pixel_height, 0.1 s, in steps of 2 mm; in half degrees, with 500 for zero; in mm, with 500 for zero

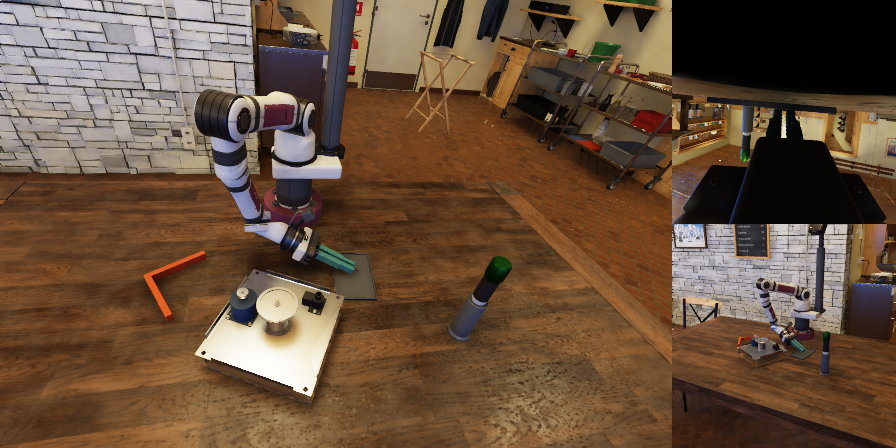R 93 552 527, 92 38 -12, 13 0 99, 6. Camera 1329, 7 62 78, 99 -11 0

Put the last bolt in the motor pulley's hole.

R348263395496495501494
